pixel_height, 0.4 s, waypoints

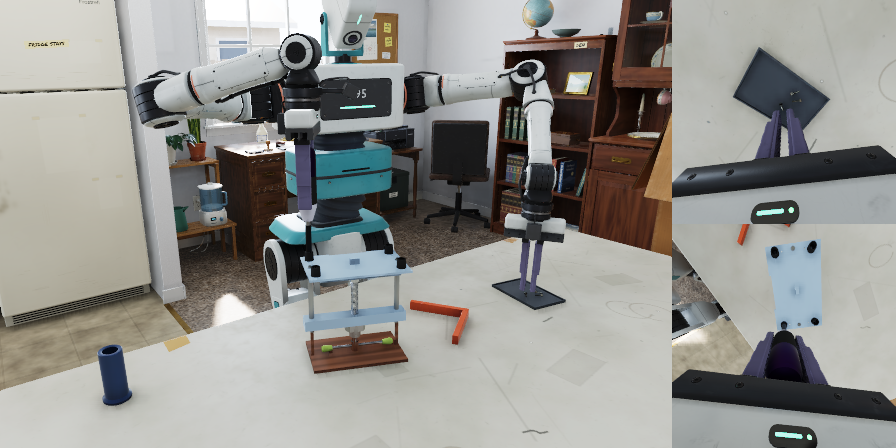R -59 235 922, 0 100 -1, -7 -1 -100, 37. L 450 507 1129, -4 100 -6, 92 1 -40, 11. Base. Camera 542, -1 29 96, 100 2 0

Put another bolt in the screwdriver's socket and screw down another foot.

R306202301500500500490 L525289022507518495500 B500500500
